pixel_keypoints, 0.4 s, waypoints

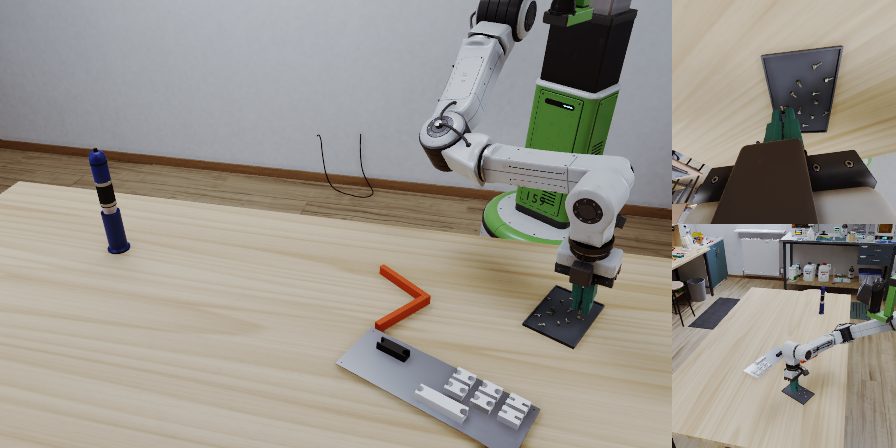R 443 141 1044, 15 80 58, -79 -25 55, 6. Base. Camera 721, 0 -85 -53

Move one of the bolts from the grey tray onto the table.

R757523528746597538735596525
